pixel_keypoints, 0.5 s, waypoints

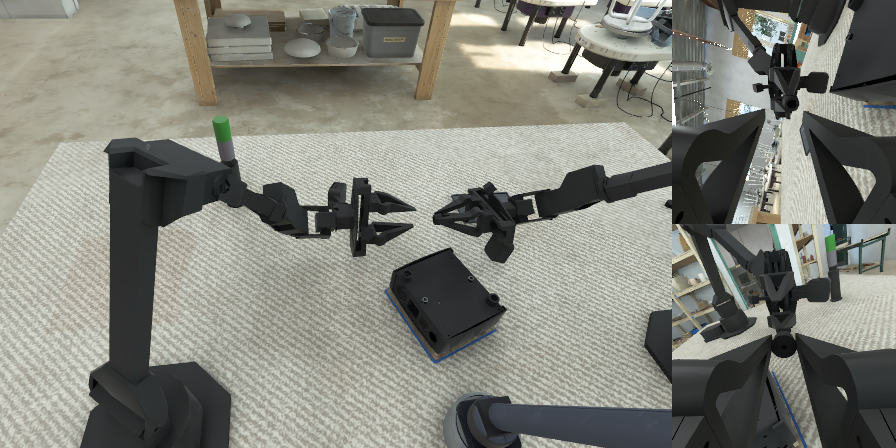R 200 -10 705, -99 13 -2, -9 -51 85, 21. L 133 -13 692, 99 -5 12, -2 83 55, 34. Camera 625, 5 -68 -73

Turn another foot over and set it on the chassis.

R653478512597491499590477491 L507493502568506504572465501
